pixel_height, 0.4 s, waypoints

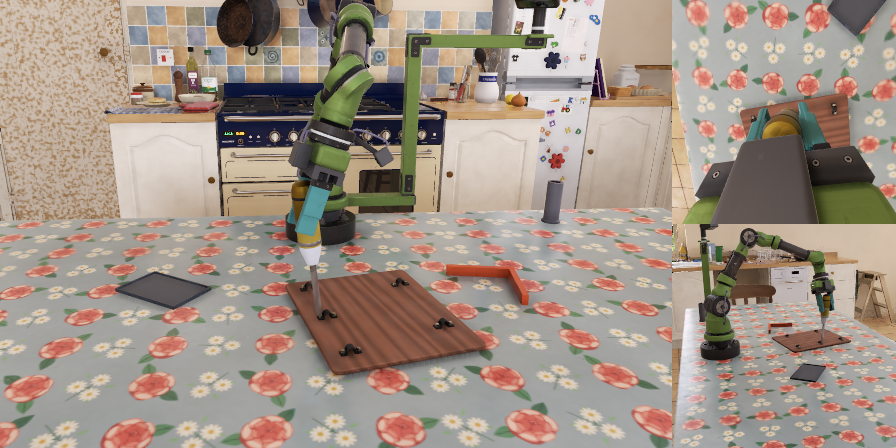R -50 252 792, -31 94 -11, -31 1 95, 41. Camera 433, 0 31 95, 100 -1 0

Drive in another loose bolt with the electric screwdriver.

R303221179499500501460
